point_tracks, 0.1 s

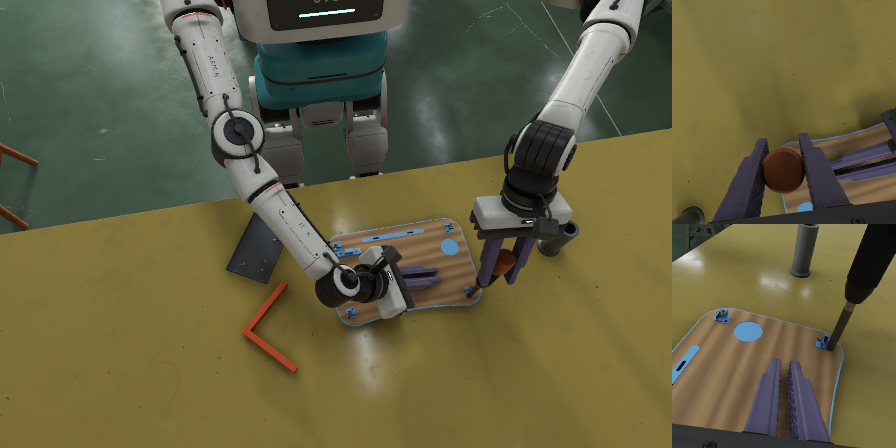R 202 109 886, 77 1 64, 33 85 -41, 10. L 277 90 731, 3 72 69, -100 7 -3, 34. Base. Camera 871, 0 -44 -90
0: (392.3, 279.4, 0.809)
1: (428.6, 269.0, 0.892)
2: (434.5, 281.7, 0.879)
10: (514.4, 224.8, 0.648)
11: (480.4, 276.2, 0.730)
12: (511.5, 273.9, 0.732)
base: (0.000, 0.000, 0.000)

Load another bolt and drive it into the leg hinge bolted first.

0: (392.0, 279.7, 0.811)
1: (427.9, 269.3, 0.894)
2: (433.9, 282.1, 0.882)
10: (514.9, 224.6, 0.647)
11: (483.4, 275.8, 0.729)
12: (509.0, 274.0, 0.731)
